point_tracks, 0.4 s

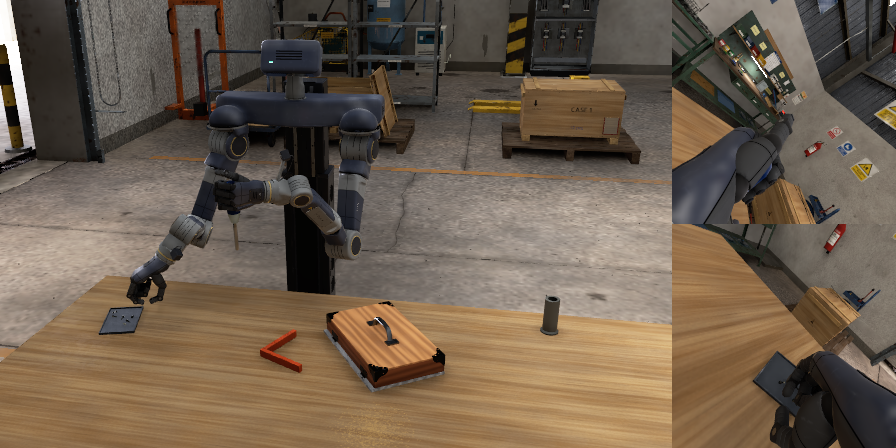R -526 225 1917, -1 96 26, -97 5 -24, 4, tips 17 33 107, 18 61 108, 7 44 74, -10 40 66, -21 39 60. L -327 -107 1800, -95 -19 23, 28 -31 91, 0, tips 64 -96 79, 21 -40 77, 5 -38 76, -11 -36 74, -29 -47 76. Base. Camera 946, -1 -93 -35
0: (143.6, 262.8, 1.885)
1: (150.7, 303.3, 1.920)
2: (141.7, 304.0, 1.914)
3: (0.017, 0.033, 0.107)
4: (0.018, 0.061, 0.108)
5: (0.007, 0.044, 0.074)
6: (-0.010, 0.040, 0.066)
7: (-0.021, 0.039, 0.060)
10: (252.6, 190.5, 1.773)
11: (211.7, 181.3, 1.809)
12: (208.3, 183.2, 1.791)
13: (0.064, -0.096, 0.079)
14: (0.021, -0.040, 0.077)
15: (0.005, -0.038, 0.076)
16: (-0.011, -0.036, 0.074)
17: (-0.029, -0.047, 0.076)
base: (0.000, 0.000, 0.000)

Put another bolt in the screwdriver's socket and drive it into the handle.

0: (122.7, 267.7, 1.877)
1: (130.0, 307.2, 1.919)
2: (120.9, 307.5, 1.914)
4: (0.018, 0.060, 0.108)
6: (-0.010, 0.041, 0.066)
7: (-0.021, 0.039, 0.059)
10: (238.1, 184.7, 1.784)
11: (199.1, 175.0, 1.826)
12: (195.3, 177.0, 1.808)
14: (0.021, -0.042, 0.072)
15: (0.005, -0.040, 0.069)
16: (-0.011, -0.037, 0.067)
17: (-0.029, -0.046, 0.074)
